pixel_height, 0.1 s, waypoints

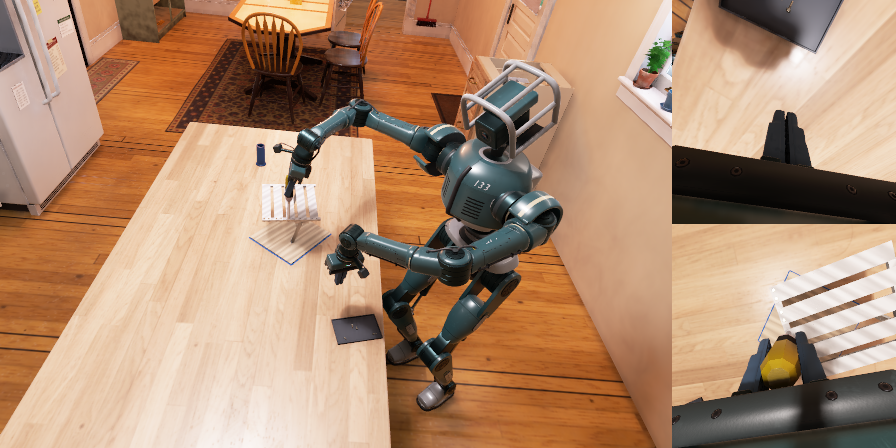R -84 915 1255, -30 95 0, 0 0 100, 28. L 103 1058 979, -9 99 9, -92 -5 -40, 2. Base. Camera 1180, 6 64 76, 100 -9 0

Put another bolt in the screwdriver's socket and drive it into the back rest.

R287190262499500500487 L335275126506499502498 B500501500
